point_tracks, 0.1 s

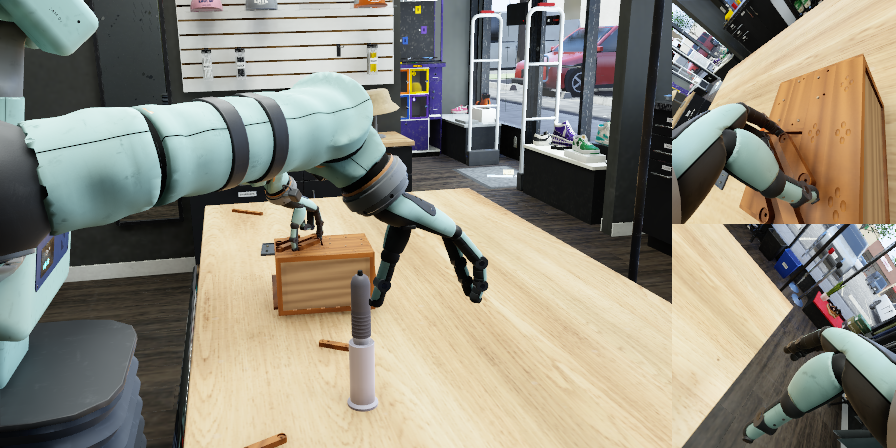R 90 70 658, 3 96 26, 98 -7 16, 81, tips 13 -10 103, 18 89 104, 3 89 105. L -60 35 1360, 6 96 26, -61 24 -75, 45, tips 13 0 105, 12 -78 105, 5 -37 58. Base. Camera 543, -3 -96 -27
0: (425.0, 175.5, 0.627)
1: (375.5, 296.8, 0.650)
2: (471.4, 288.0, 0.666)
3: (0.013, -0.010, 0.103)
4: (0.018, 0.089, 0.104)
5: (0.003, 0.089, 0.105)
10: (302.3, 183.4, 1.329)
11: (296.1, 243.8, 1.336)
12: (316.3, 235.8, 1.384)
13: (0.013, 0.000, 0.105)
14: (0.012, -0.078, 0.105)
15: (0.005, -0.037, 0.058)
base: (0.000, 0.000, 0.000)

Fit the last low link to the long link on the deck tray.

0: (424.9, 175.7, 0.626)
1: (375.6, 297.0, 0.650)
2: (471.6, 287.9, 0.666)
10: (302.2, 183.7, 1.330)
11: (298.4, 243.1, 1.342)
12: (313.9, 237.0, 1.379)
13: (0.013, -0.004, 0.105)
14: (0.012, -0.074, 0.106)
15: (0.005, -0.037, 0.059)
